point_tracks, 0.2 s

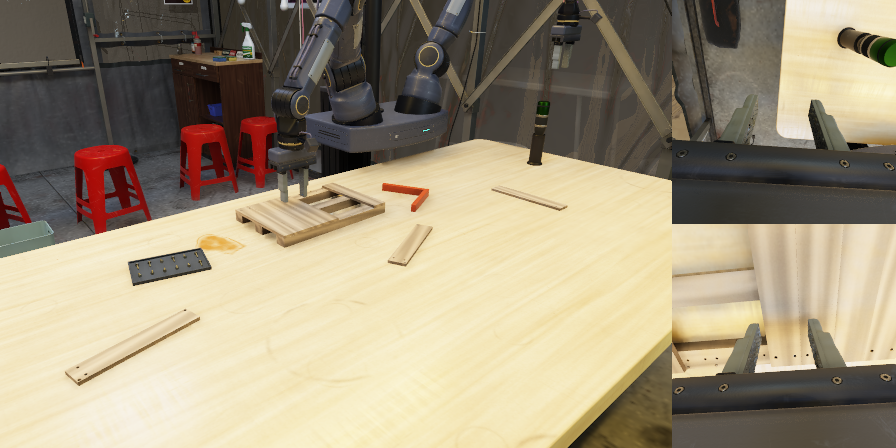R -104 -74 1243, 0 91 40, -76 26 -59, 48. L 744 -528 1661, 0 91 40, -78 25 -58, 52. Base. Camera 477, 0 -92 -40
0: (291.2, 146.0, 1.194)
1: (303.8, 190.2, 1.263)
2: (281.8, 196.4, 1.223)
10: (566.3, 24.6, 1.613)
11: (553.9, 64.3, 1.640)
12: (565.0, 62.8, 1.682)
base: (0.000, 0.000, 0.000)

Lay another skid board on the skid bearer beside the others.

0: (290.2, 136.5, 1.187)
1: (303.0, 181.5, 1.256)
2: (280.8, 187.5, 1.216)
10: (566.3, 24.7, 1.613)
11: (553.9, 64.3, 1.641)
12: (565.0, 62.8, 1.682)
